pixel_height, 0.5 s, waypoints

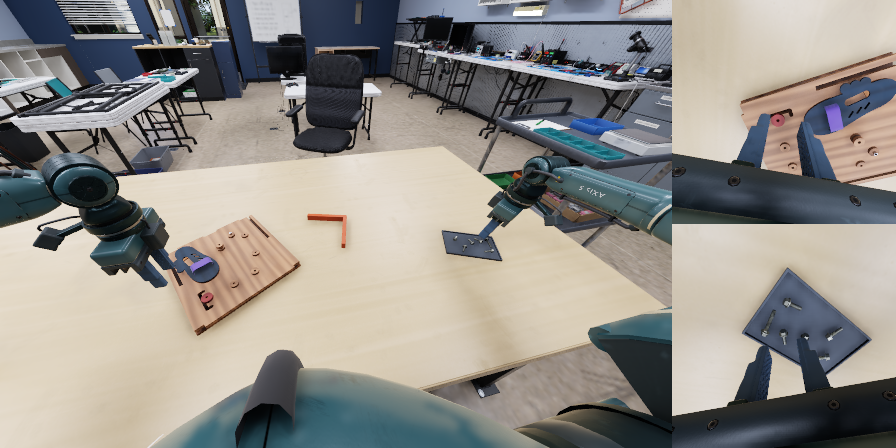R 436 445 468, -10 99 12, -78 0 -63, 30. L -341 366 265, 0 100 0, -20 0 98, 32. Base. Head -12 42. Camera 498, 0 67 75, 100 0 0

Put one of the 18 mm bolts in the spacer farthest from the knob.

R482231054498437494500 B500500500
